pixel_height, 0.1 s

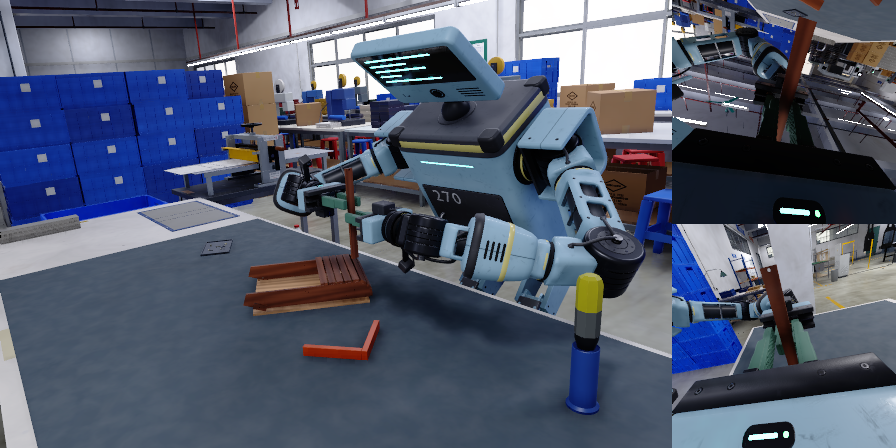R 9 242 1040, 59 1 -80, -80 0 -59, 26. L 19 270 1023, -59 0 81, -81 0 -59, 15. Base. Camera 513, -2 27 96, 100 8 0

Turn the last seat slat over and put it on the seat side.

R347202272500500500482 L354216243500500500493 B500500500
